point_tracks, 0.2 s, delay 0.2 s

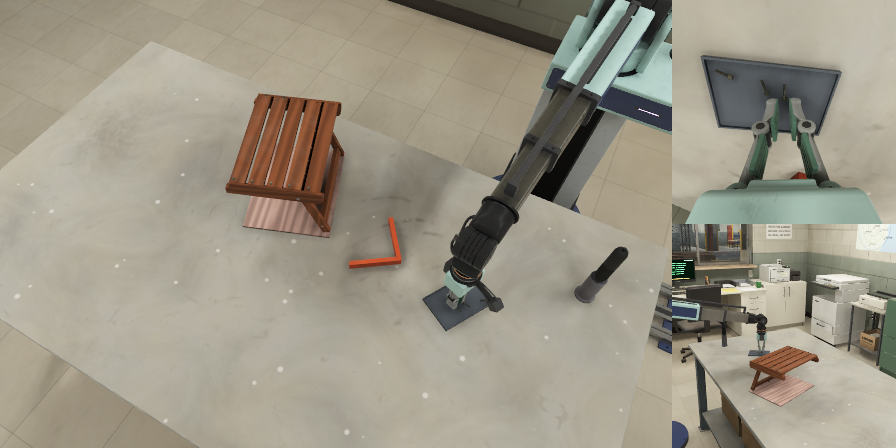R 285 179 1260, 2 57 82, -78 52 -35, 12. Base. Camera 1177, 0 -55 -83
0: (463.9, 273.5, 1.162)
1: (459.6, 294.6, 1.266)
2: (450.1, 302.4, 1.255)
base: (0.000, 0.000, 0.000)

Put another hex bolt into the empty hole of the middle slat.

0: (462.7, 275.4, 1.167)
1: (458.5, 296.3, 1.271)
2: (449.1, 304.1, 1.260)
